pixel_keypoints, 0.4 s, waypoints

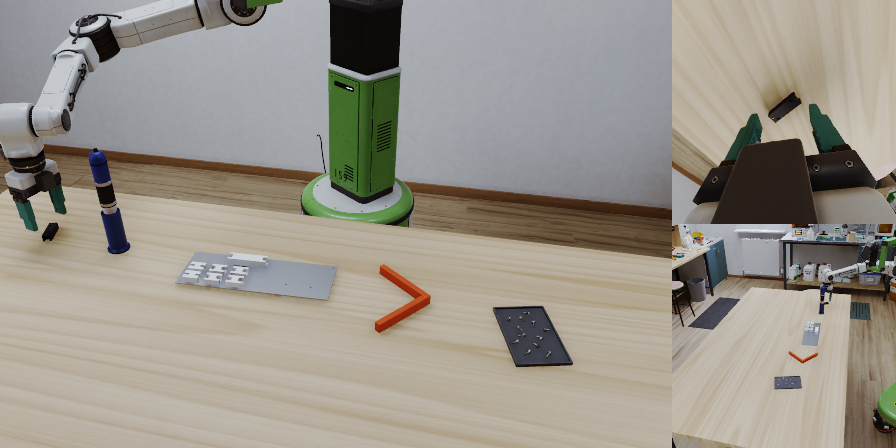R -648 -17 1302, 1 85 53, -43 48 -76, 69. Base. Camera 721, 0 -85 -53

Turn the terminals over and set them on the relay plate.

R196416501232480490190496512 B500500500
